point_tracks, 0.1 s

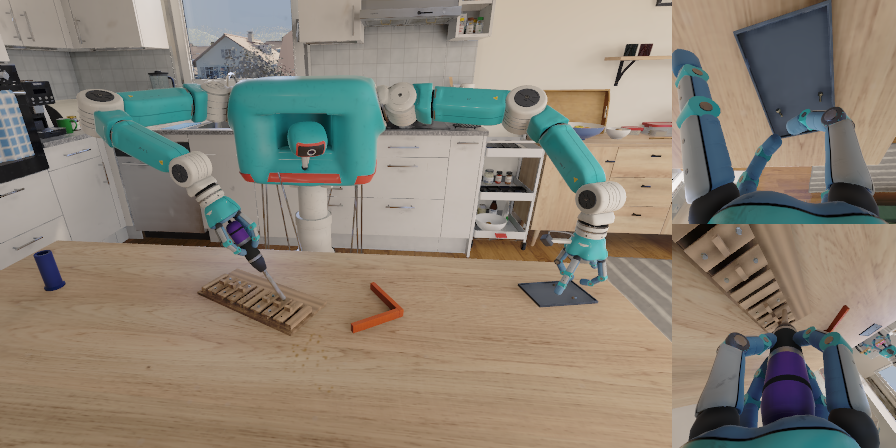R -209 54 845, 53 83 18, 80 -43 -41, 29, tips 0 -20 123, 22 0 122, 0 23 122, -20 0 122. L 580 139 875, 2 92 40, -58 -31 75, 13, tips 0 13 111, 95 0 110, 0 -13 111, -95 0 110. Base. Camera 535, -2 -92 -40
0: (214.9, 203.1, 0.824)
1: (238.1, 250.4, 0.855)
2: (252.8, 241.8, 0.835)
3: (0.000, -0.020, 0.123)
4: (0.022, 0.000, 0.122)
5: (0.000, 0.023, 0.122)
6: (-0.020, 0.000, 0.122)
10: (588.0, 235.6, 0.827)
11: (568.1, 277.7, 0.887)
12: (582.7, 283.5, 0.862)
13: (0.000, 0.013, 0.111)
14: (0.095, 0.000, 0.110)
15: (0.000, -0.013, 0.111)
16: (-0.095, 0.000, 0.110)
base: (0.000, 0.000, 0.000)

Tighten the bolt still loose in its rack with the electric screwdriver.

0: (212.5, 198.0, 0.819)
1: (238.2, 244.5, 0.847)
2: (248.5, 238.4, 0.833)
3: (0.001, -0.002, 0.114)
4: (-0.012, 0.005, 0.100)
5: (0.006, -0.011, 0.100)
6: (0.003, 0.006, 0.109)
10: (587.0, 235.1, 0.829)
11: (566.6, 277.7, 0.887)
12: (582.3, 282.3, 0.867)
13: (0.000, 0.012, 0.111)
14: (0.096, 0.000, 0.108)
15: (0.000, -0.013, 0.112)
16: (-0.096, 0.000, 0.108)
base: (0.000, 0.000, -0.001)
